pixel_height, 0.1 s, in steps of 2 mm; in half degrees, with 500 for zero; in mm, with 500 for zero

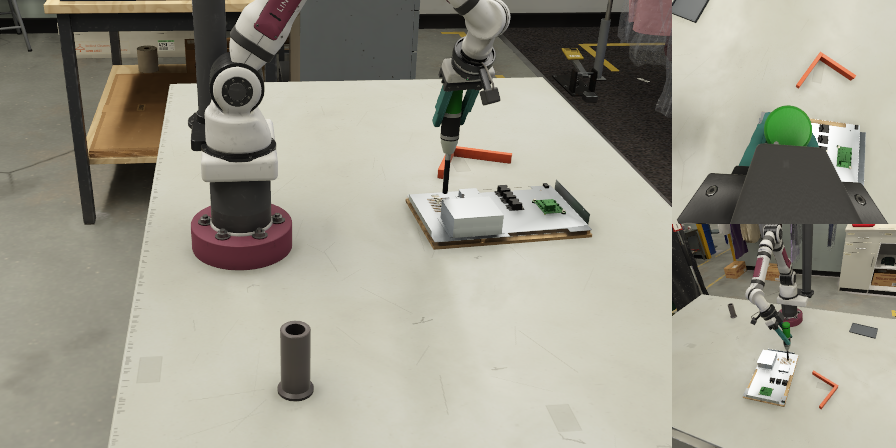R 212 562 1479, -12 87 48, 97 0 24, 33. Camera 1496, 1 47 89, 100 -2 0

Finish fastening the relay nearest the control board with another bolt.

R448118467500500500490
